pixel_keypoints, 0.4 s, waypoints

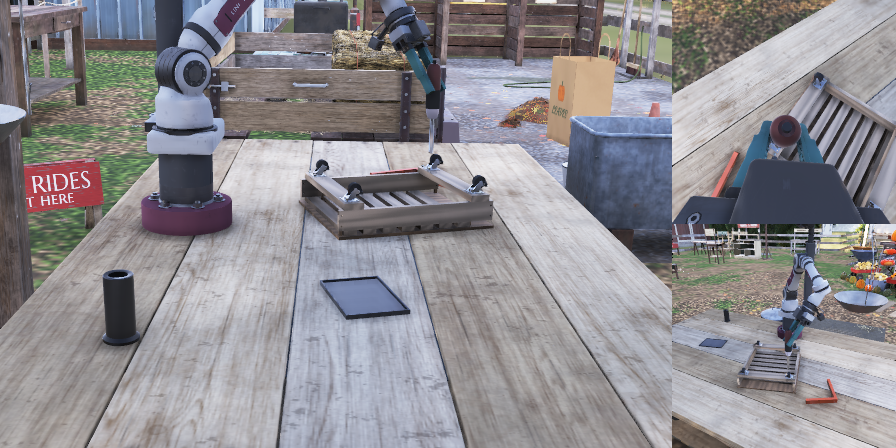R 204 -284 1811, 43 90 -12, -66 21 -72, 29. Camera 475, 2 -96 -28

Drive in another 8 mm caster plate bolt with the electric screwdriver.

R573227500599303493594303505
